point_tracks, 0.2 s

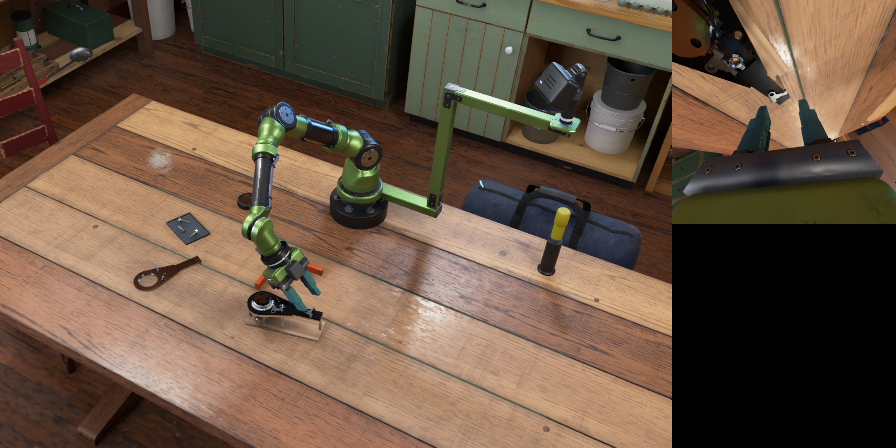R -67 174 1699, 49 75 45, 61 -66 44, 41. Camera 1348, 3 -76 -65
0: (279.7, 260.0, 1.645)
1: (298.1, 306.4, 1.685)
2: (314.4, 288.1, 1.712)

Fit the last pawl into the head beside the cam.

0: (285.5, 257.6, 1.635)
1: (297.1, 303.5, 1.687)
2: (316.5, 288.7, 1.704)
